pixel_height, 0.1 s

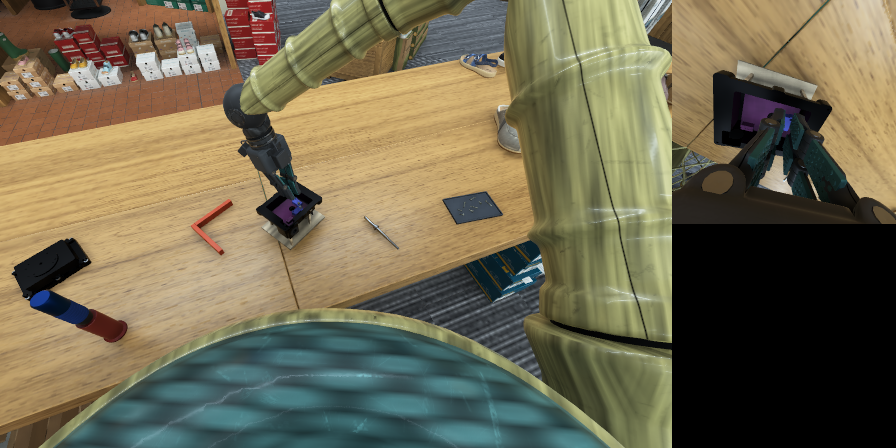R -126 539 506, 25 97 -8, 61 -9 79, 10. Base. Camera 653, 0 81 59, 100 0 0

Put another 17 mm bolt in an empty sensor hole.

R285184126500500500500 B500500500
